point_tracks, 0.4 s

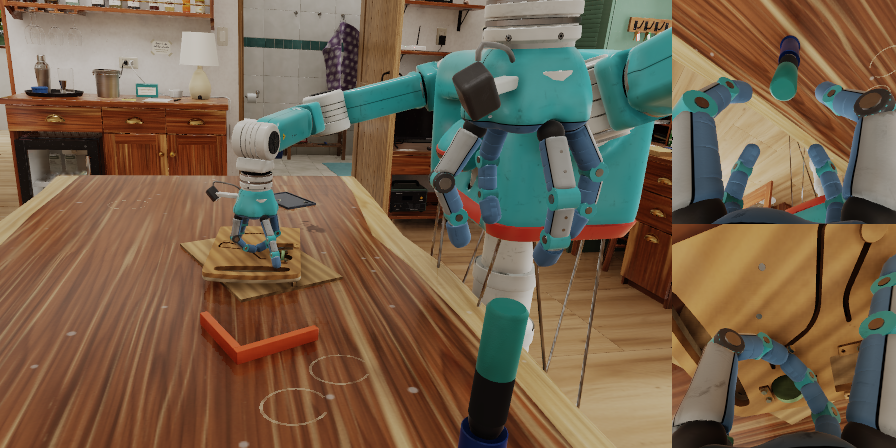R -154 53 1024, -5 95 30, 84 -12 52, 0, tips 0 -6 111, 89 0 115, 0 6 111, -89 0 113. L 133 2 392, 4 94 34, -99 9 -12, 69, tips 0 42 123, 42 0 123, 0 -41 123, -41 0 123. Base. Camera 1166, 5 -95 -30
0: (255.2, 190.0, 0.988)
1: (250.2, 251.3, 1.018)
2: (259.7, 249.7, 1.029)
3: (0.000, -0.006, 0.111)
4: (0.089, 0.000, 0.115)
5: (0.000, 0.006, 0.111)
6: (-0.089, 0.000, 0.113)
10: (528.4, 54.9, 0.351)
11: (456.6, 230.8, 0.386)
12: (571.5, 220.4, 0.397)
13: (0.000, 0.042, 0.123)
14: (0.042, 0.000, 0.123)
15: (0.000, -0.041, 0.123)
16: (-0.041, 0.000, 0.123)
base: (0.000, 0.000, 0.000)

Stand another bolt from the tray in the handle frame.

0: (255.1, 191.0, 0.989)
1: (250.1, 252.2, 1.020)
2: (259.7, 250.6, 1.030)
3: (0.000, -0.004, 0.110)
4: (0.092, 0.000, 0.112)
5: (0.000, 0.003, 0.110)
10: (527.7, 54.9, 0.351)
11: (456.5, 231.1, 0.386)
12: (571.6, 220.2, 0.397)
15: (0.000, -0.042, 0.123)
